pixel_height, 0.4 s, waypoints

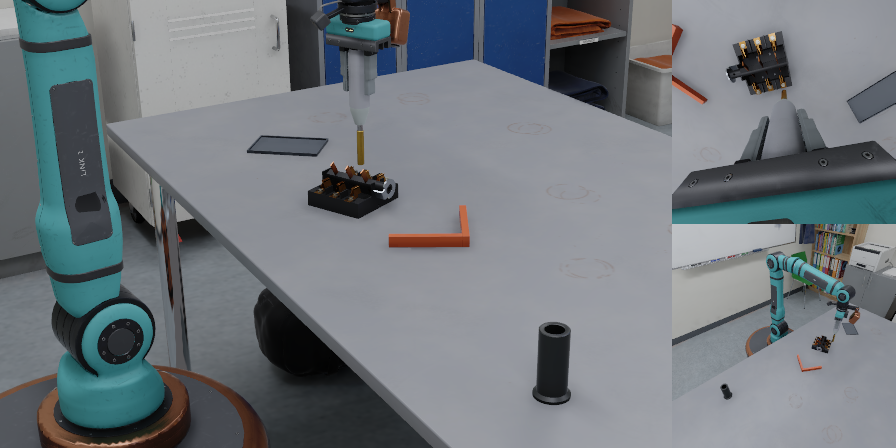R 22 569 1943, -1 100 0, -79 0 62, 37. Base. Camera 764, -1 40 92, 100 3 0

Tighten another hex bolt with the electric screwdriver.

R355087193500500500463
